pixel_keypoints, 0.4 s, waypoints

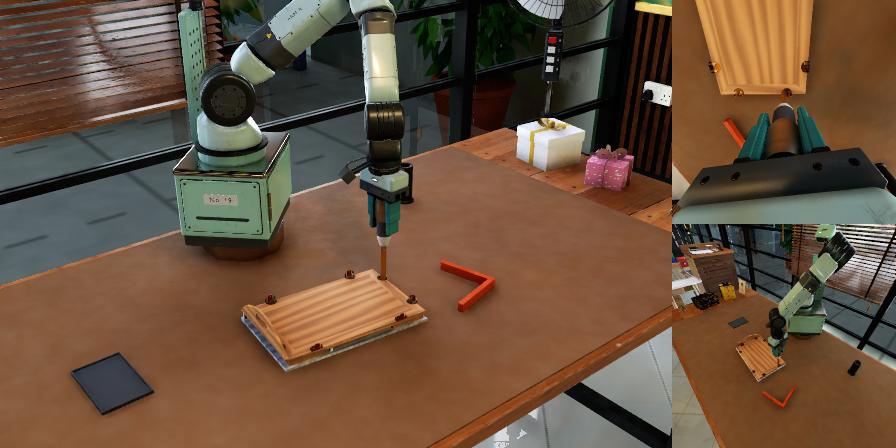R 99 0 1600, 3 89 45, -65 -33 68, 37. Camera 875, -2 -89 -45

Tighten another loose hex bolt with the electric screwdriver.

R547421501555506503539495499
